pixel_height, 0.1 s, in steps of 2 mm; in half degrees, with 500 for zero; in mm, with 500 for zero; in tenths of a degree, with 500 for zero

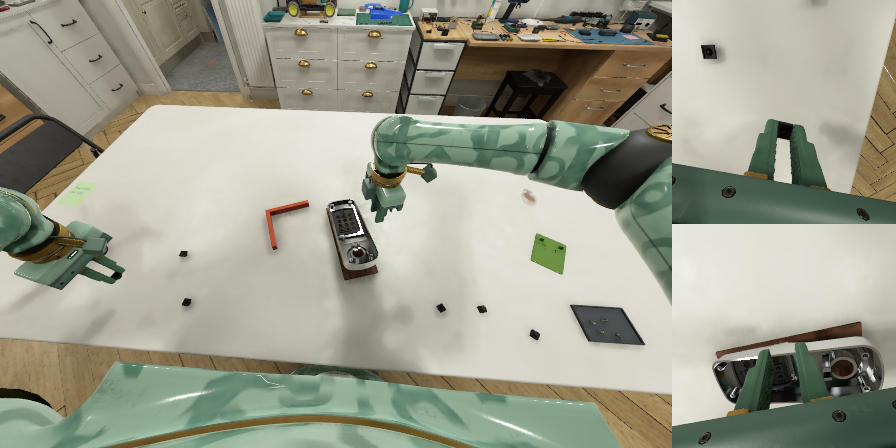R 103 444 340, 0 100 1, 22 1 -97, 24. L -486 461 187, 0 100 1, -27 1 -96, 14. Base. Camera 1310, 0 82 57, 100 0 0

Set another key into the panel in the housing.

R396223435498500500500 L135261431500495499495 B500500500
